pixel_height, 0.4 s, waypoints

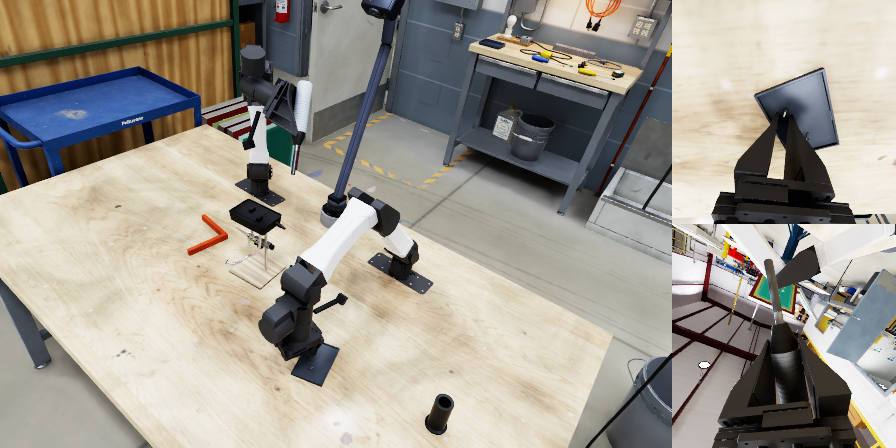R -49 490 998, 80 15 -58, 40 59 70, 36. L 23 906 702, -1 100 0, 57 0 -82, 15. Camera 921, 5 60 80, 100 -9 0

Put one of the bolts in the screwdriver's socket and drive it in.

R296133430500500500490 L311349015500500500485
